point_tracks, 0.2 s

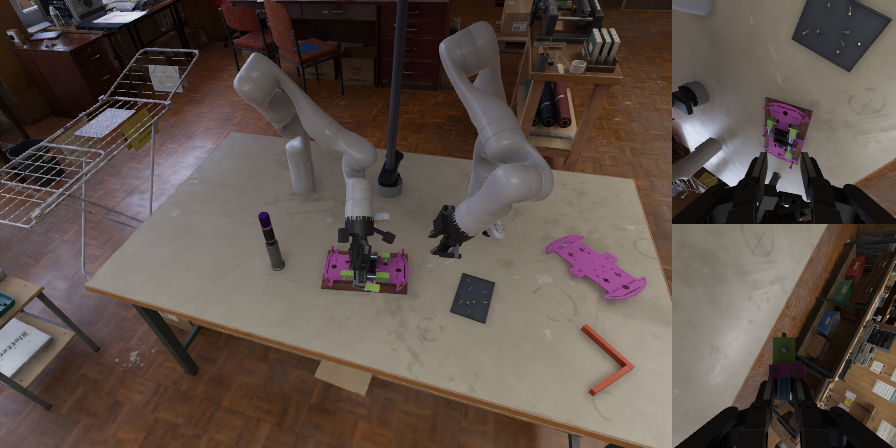R 59 131 974, -1 99 -12, 22 -12 -97, 19. L 252 44 955, -25 38 89, 1 92 -39, 36. Camera 1712, -8 -72 -69
0: (358.4, 227.4, 0.989)
1: (356.1, 274.2, 0.993)
2: (360.4, 274.4, 0.955)
10: (462.5, 222.3, 0.848)
11: (437.5, 251.2, 0.944)
12: (434.9, 230.0, 0.965)

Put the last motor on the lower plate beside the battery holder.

0: (375.5, 218.9, 0.998)
1: (375.9, 265.4, 0.991)
2: (380.4, 264.6, 0.964)
10: (487.4, 223.3, 0.821)
11: (454.0, 250.1, 0.918)
12: (451.7, 228.0, 0.937)
